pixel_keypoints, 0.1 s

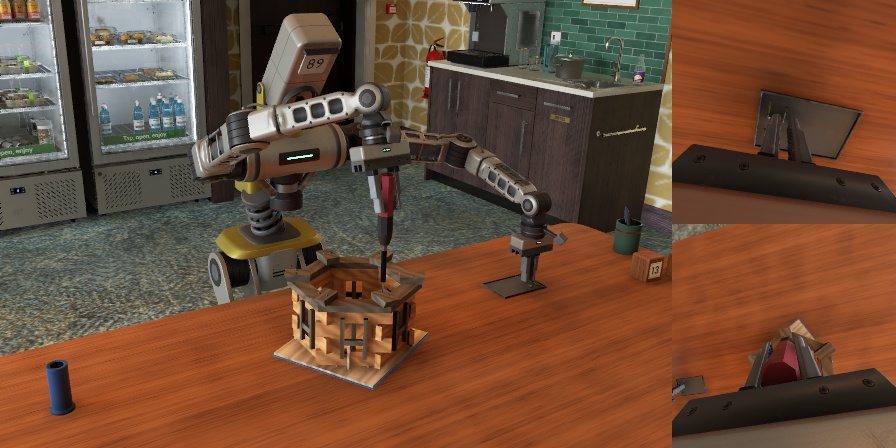R 101 -37 1411, 15 99 9, -85 17 -49, 30. L 522 142 1957, -1 94 34, -88 15 -45, 12. Base. Camera 827, 1 -94 -34

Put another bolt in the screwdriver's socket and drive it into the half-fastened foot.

R542383502553472497546474507 L694519502
